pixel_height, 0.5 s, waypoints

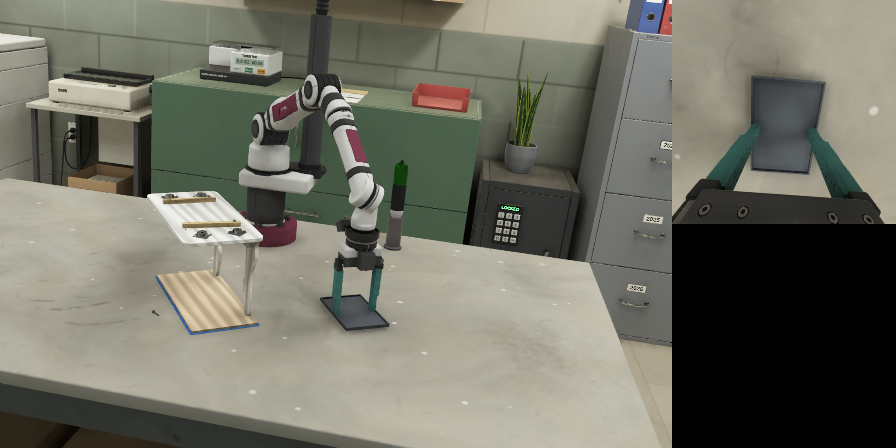R 96 649 1400, 0 100 0, 93 0 37, 71. Camera 669, 3 32 95, 100 -9 0

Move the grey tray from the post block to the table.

R353307017500500500509
